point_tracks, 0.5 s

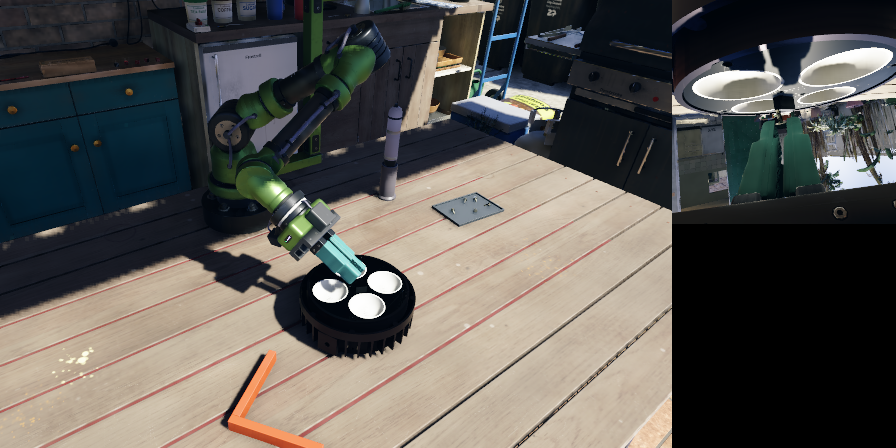R 27 75 757, 72 69 -2, 47 -47 75, 8. Camera 590, 4 -83 -55
0: (298.0, 217.9, 0.759)
1: (347.9, 274.6, 0.746)
2: (355.7, 265.1, 0.768)

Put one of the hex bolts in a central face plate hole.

0: (295.6, 223.6, 0.775)
1: (348.7, 274.5, 0.754)
2: (354.4, 268.0, 0.769)
